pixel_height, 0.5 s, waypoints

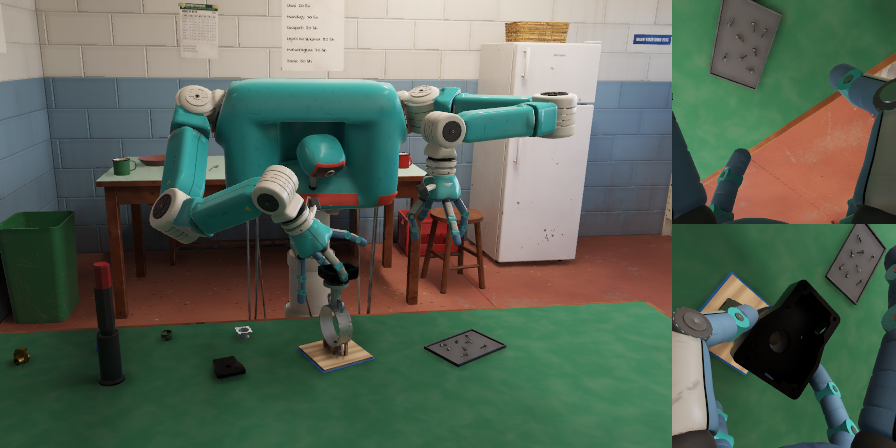R 1 405 1112, 50 82 29, 50 0 -87, 51, tips 0 -32 123, 81 0 119, 0 32 123, -86 0 117. L 213 348 1186, 1 100 -1, -97 0 -23, 82, tips 0 47 123, 96 0 109, 0 -47 123, -95 0 110. Base. Camera 587, 0 27 96, 100 -1 0

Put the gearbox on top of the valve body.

R333271180500500500485t500505498i500500500m500492498r499500499 L436233239500500500501t500500500i499500501m500499500r498500498 B500500500
